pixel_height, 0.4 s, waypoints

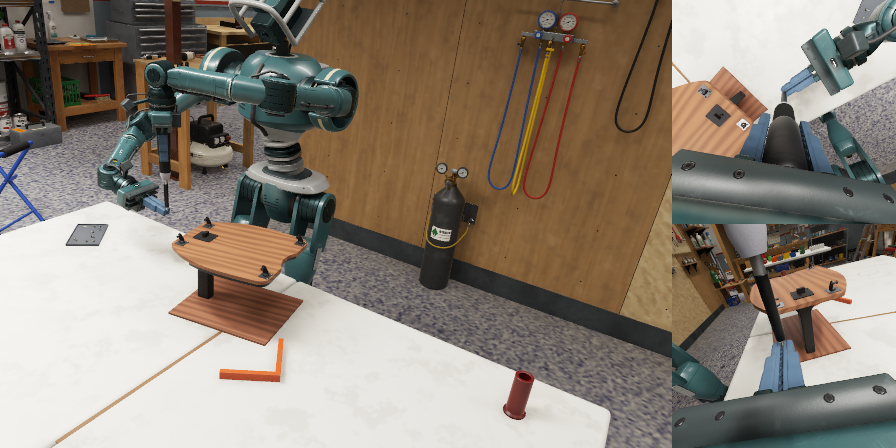R -419 618 1358, 87 23 -44, -45 1 -89, 2. L -410 455 1353, 1 100 0, -23 1 97, 35. Base. Camera 808, 4 41 91, 100 -10 0

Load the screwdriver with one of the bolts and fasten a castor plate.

R163209191500500500498 L164153353500500501486 B500500500
